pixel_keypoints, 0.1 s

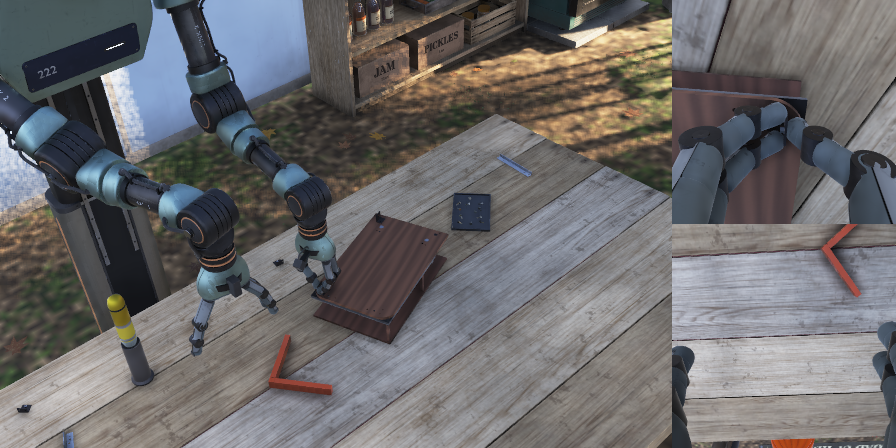R -174 172 1313, 8 77 63, 77 -45 45, 126, tips 0 -75 146, 12 74 147, -12 74 147. L -35 131 1685, 8 78 62, -88 -24 42, 0, tips 0 9 146, 12 -6 147, -12 -7 147. Base. Camera 2012, -8 -77 -63

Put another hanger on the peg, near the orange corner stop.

R386572500 L478525500478585501488590499t500502500i500497500m500497500 B500500500
